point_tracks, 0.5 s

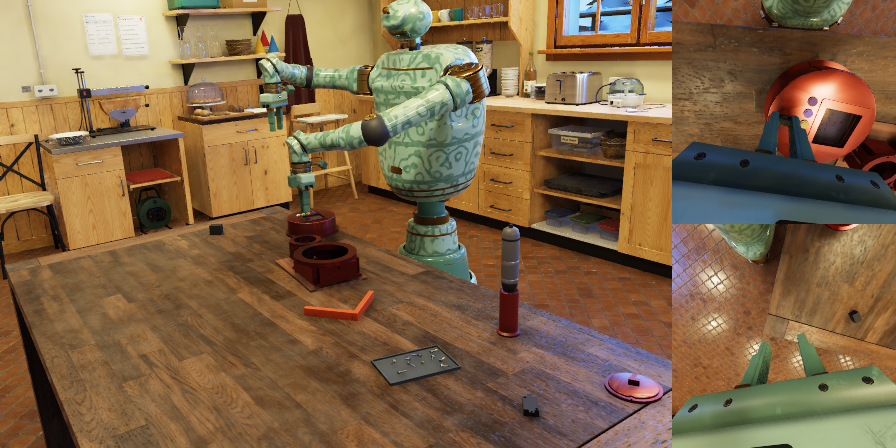R -213 -347 2183, 6 96 29, -46 28 -84, 38. L -102 -51 1994, 7 96 26, 39 21 -89, 15. Base. Camera 615, -6 -96 -29
0: (272.5, 92.0, 2.148)
1: (279.7, 124.9, 2.207)
2: (271.0, 127.3, 2.158)
10: (300.7, 171.2, 1.963)
11: (305.8, 208.3, 1.978)
12: (302.1, 206.3, 2.010)
base: (0.000, 0.000, 0.000)

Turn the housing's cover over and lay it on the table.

0: (272.6, 91.9, 2.147)
1: (279.8, 124.8, 2.206)
2: (271.1, 127.2, 2.158)
10: (301.2, 177.7, 1.969)
11: (305.5, 214.3, 1.991)
12: (303.4, 213.1, 2.008)
